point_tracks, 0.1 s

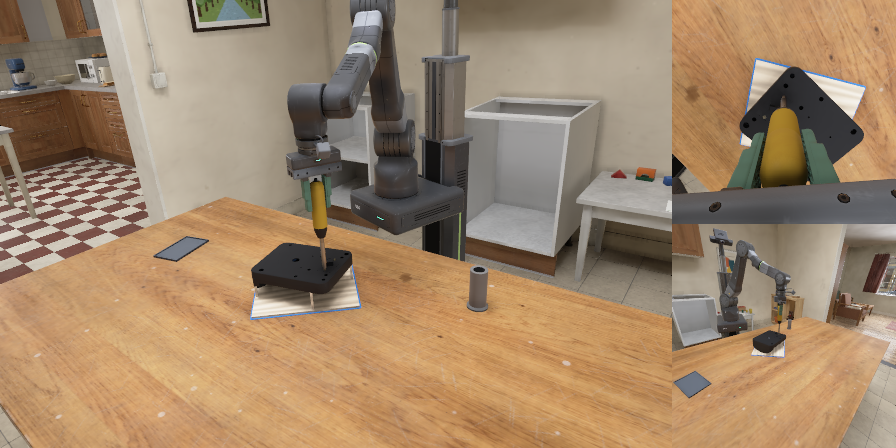R -41 -46 1054, 7 91 41, -92 22 -33, 34. Base. Camera 630, -8 -91 -40
0: (311.9, 150.6, 1.005)
1: (327.9, 200.1, 1.063)
2: (305.7, 205.1, 1.045)
base: (0.000, 0.000, 0.000)

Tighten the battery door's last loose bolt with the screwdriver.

0: (312.2, 151.1, 1.005)
1: (326.1, 201.0, 1.061)
2: (308.0, 205.1, 1.047)
